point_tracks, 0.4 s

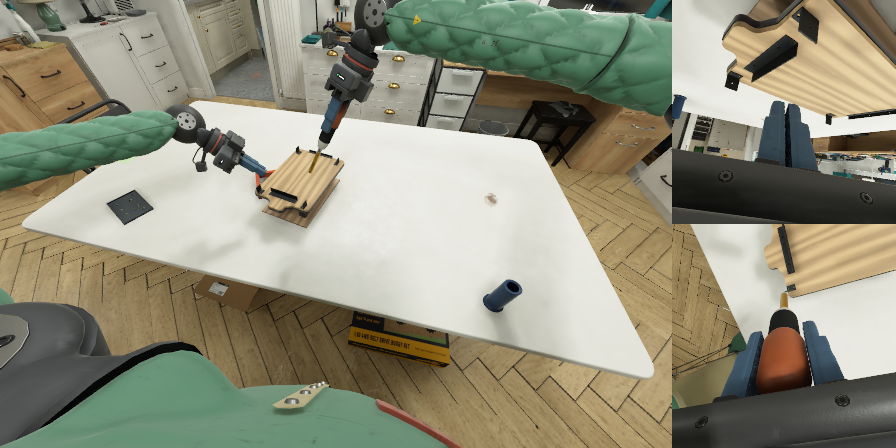R -11 -227 552, -41 64 65, 43 -49 76, 35. L -217 -155 706, 70 41 58, -7 -78 62, 2. Camera 609, 0 -65 -76
0: (354.8, 67.7, 0.474)
1: (324.6, 125.5, 0.531)
2: (335.4, 121.1, 0.572)
10: (220.0, 145.1, 0.636)
11: (260.8, 167.2, 0.713)
12: (259.9, 172.0, 0.699)

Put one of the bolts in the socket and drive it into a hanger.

0: (331.2, 59.3, 0.495)
1: (305.7, 113.2, 0.563)
2: (310.0, 112.1, 0.578)
10: (222.8, 145.6, 0.635)
11: (263.7, 167.4, 0.711)
12: (263.1, 171.7, 0.698)
